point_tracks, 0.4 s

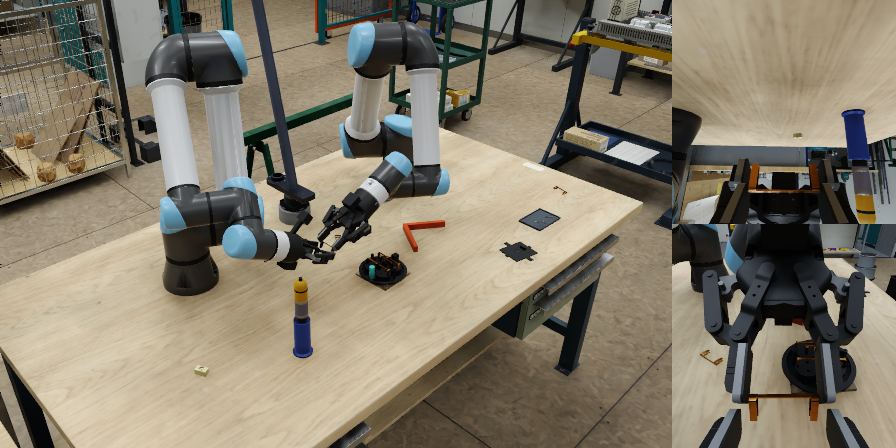R -41 67 1691, 64 9 76, 68 39 -62, 59. L -11 38 1705, -65 71 -27, 68 39 -61, 49. Camera 1067, 0 -85 -52
0: (286.4, 246.2, 1.600)
1: (309.0, 243.0, 1.716)
2: (329.5, 255.7, 1.667)
10: (360.4, 204.8, 1.737)
11: (339.8, 243.1, 1.684)
12: (321.8, 232.2, 1.726)

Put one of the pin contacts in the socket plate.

0: (279.7, 245.7, 1.582)
1: (303.0, 242.4, 1.698)
2: (323.6, 255.3, 1.649)
10: (360.4, 204.8, 1.737)
11: (339.3, 242.7, 1.685)
12: (322.3, 232.5, 1.725)
